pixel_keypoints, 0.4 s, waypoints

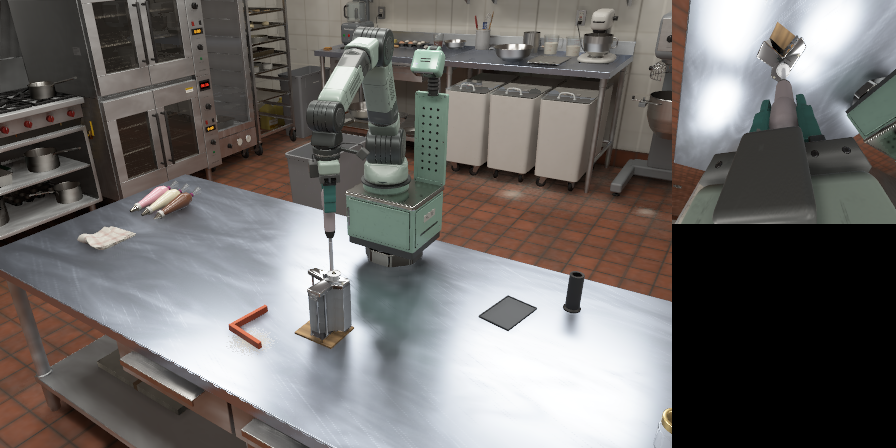R -18 -49 1441, 3 91 41, -13 -40 91, 34. Camera 947, -4 -90 -43

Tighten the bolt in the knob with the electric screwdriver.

R490399507493470515492465494
